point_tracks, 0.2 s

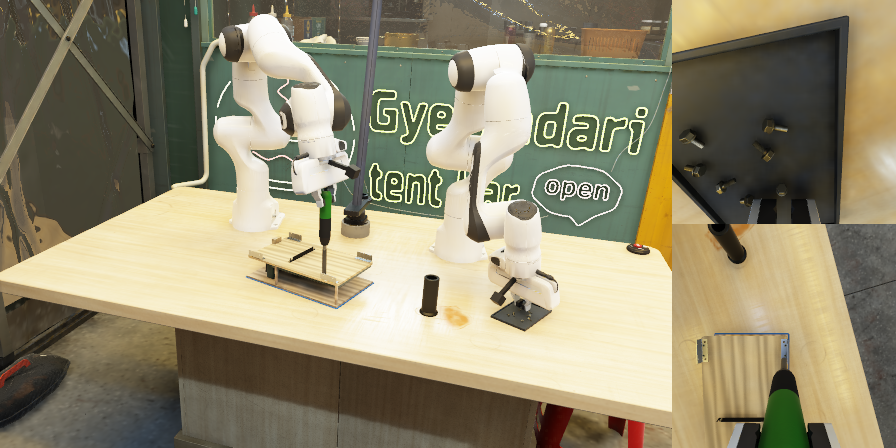R -25 -60 1425, 16 96 21, -55 27 -79, 30. L 489 209 1504, 15 87 46, -57 -31 76, 9. Camera 717, 3 -94 -34
0: (316.9, 151.1, 1.400)
1: (330.5, 196.6, 1.445)
2: (319.0, 201.3, 1.405)
10: (521.5, 264.3, 1.448)
11: (516.9, 300.5, 1.515)
12: (526.1, 305.1, 1.493)

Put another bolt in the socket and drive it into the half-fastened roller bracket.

0: (316.9, 151.9, 1.400)
1: (327.1, 198.8, 1.434)
2: (322.5, 200.6, 1.418)
10: (521.7, 264.6, 1.448)
11: (517.1, 300.7, 1.515)
12: (526.3, 305.4, 1.492)
